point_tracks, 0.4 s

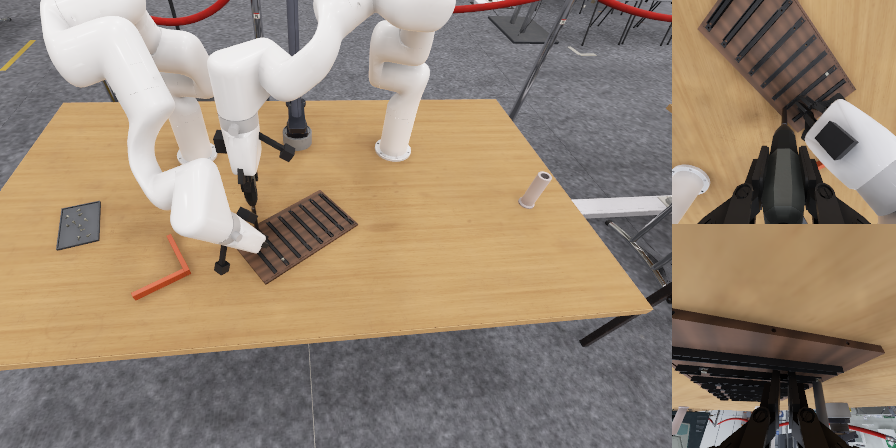R -200 37 891, 27 19 94, -83 -46 33, 8. L -202 -106 800, -7 64 77, -2 77 -64, 30. Camera 1514, 6 -64 -77
0: (231.8, 229.3, 0.778)
1: (261.6, 239.9, 0.887)
2: (253.4, 234.8, 0.896)
10: (240.8, 134.0, 0.708)
11: (246.1, 184.8, 0.784)
12: (250.0, 170.1, 0.816)

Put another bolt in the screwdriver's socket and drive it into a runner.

0: (230.6, 227.9, 0.776)
1: (260.7, 238.6, 0.884)
2: (252.2, 233.3, 0.894)
10: (244.5, 118.7, 0.675)
11: (250.7, 168.5, 0.761)
12: (253.3, 162.6, 0.773)
